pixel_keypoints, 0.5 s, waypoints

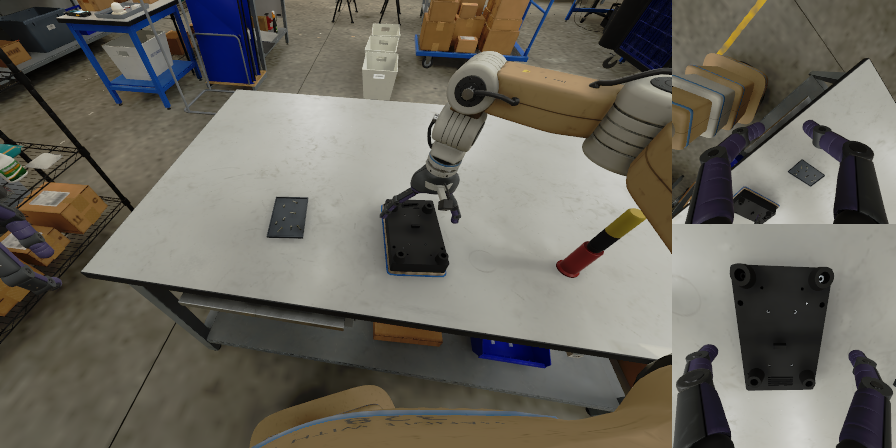R 195 -15 640, -4 63 78, -100 -7 0, 126, tips 0 -84 141, 0 83 141. L -370 52 347, -1 64 77, -65 -58 48, 44, tips 0 30 146, 0 -30 146. Base. Head -15 50. Camera 577, 0 -64 -77

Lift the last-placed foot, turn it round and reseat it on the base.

R599426501613487502552483498t500513505i500487505 L123458500t500501500i500500500 B500500500 E501500
